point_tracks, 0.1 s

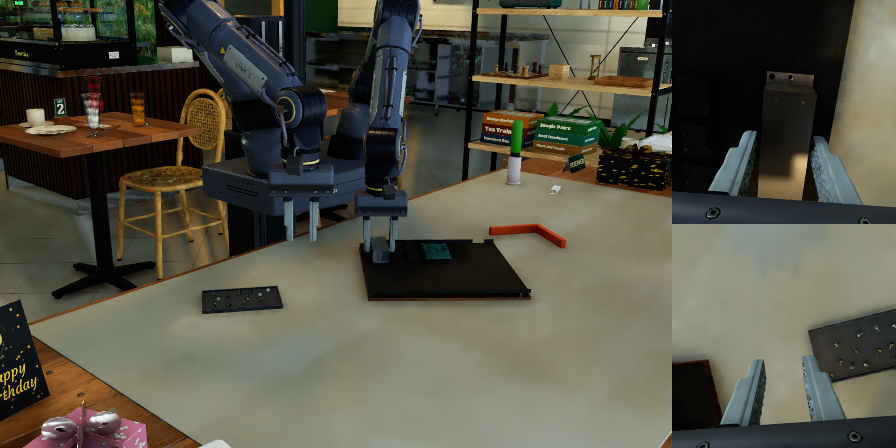R -61 17 1254, -1 95 31, -100 -1 -2, 30. L 95 47 1554, -1 95 30, -100 0 -3, 43. Base. Camera 546, 1 -95 -30
0: (300.0, 166.4, 1.218)
1: (314.4, 232.6, 1.255)
2: (286.3, 232.5, 1.254)
10: (380.1, 191.6, 1.518)
11: (364.0, 244.5, 1.552)
12: (392.7, 244.6, 1.555)
base: (0.000, 0.000, 0.000)

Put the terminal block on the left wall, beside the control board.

0: (300.1, 166.4, 1.218)
1: (314.4, 232.7, 1.255)
2: (286.3, 232.5, 1.254)
10: (379.8, 188.6, 1.516)
11: (363.7, 241.7, 1.550)
12: (392.4, 241.8, 1.552)
